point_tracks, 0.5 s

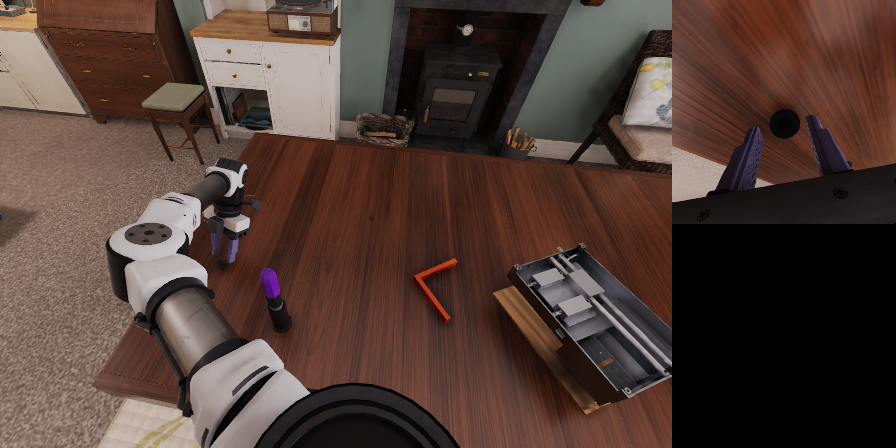R -299 78 827, -22 89 41, 87 37 -33, 44. Base. Head 10 48. Camera 706, 0 -67 -74
0: (226.2, 211.7, 0.778)
1: (213.6, 247.6, 0.838)
2: (231.6, 257.3, 0.816)
base: (0.000, 0.000, 0.000)
head: (0.169, 0.839)

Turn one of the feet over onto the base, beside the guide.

0: (225.8, 218.2, 0.786)
1: (213.4, 253.3, 0.845)
2: (231.2, 263.1, 0.824)
